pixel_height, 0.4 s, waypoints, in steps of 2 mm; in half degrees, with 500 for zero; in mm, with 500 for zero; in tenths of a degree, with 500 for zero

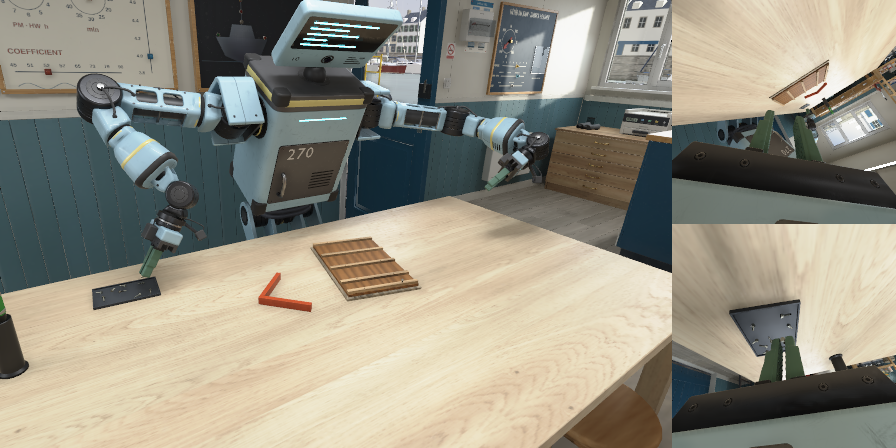R -455 503 912, -39 84 -38, 62 -6 -78, 6. L 516 361 1300, -76 56 -32, -11 -60 -79, 28. Base. Camera 1321, 1 37 93, 100 -3 0

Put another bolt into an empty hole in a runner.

R194275415479531468494 L490184480
